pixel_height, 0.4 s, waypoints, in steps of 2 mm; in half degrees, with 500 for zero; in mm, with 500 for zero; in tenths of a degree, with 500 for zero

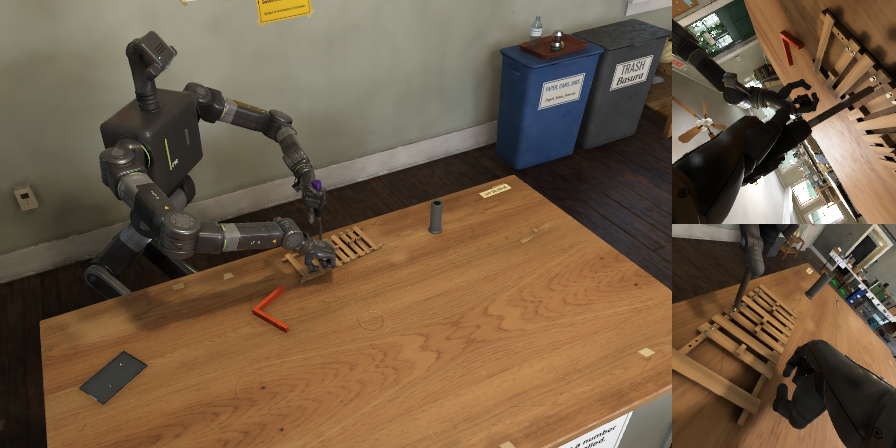R -101 1201 1389, -1 100 0, 85 0 53, 3, tips 18 34 107, 18 60 108, 6 44 74, -10 40 66, -21 39 60. L -61 1062 1530, 86 26 -44, 47 -7 88, 0, tips 65 -96 79, 21 -29 73, 5 -27 62, -11 -25 57, -29 -45 74. Base. Camera 2001, -3 59 80, 100 5 0

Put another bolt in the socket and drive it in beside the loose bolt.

R320269400500500500501t500500501i500500500m500500499r500500500l500500500 L331207467500500501500t500500501i501500496m500499499r500499497l500500500 B500500500
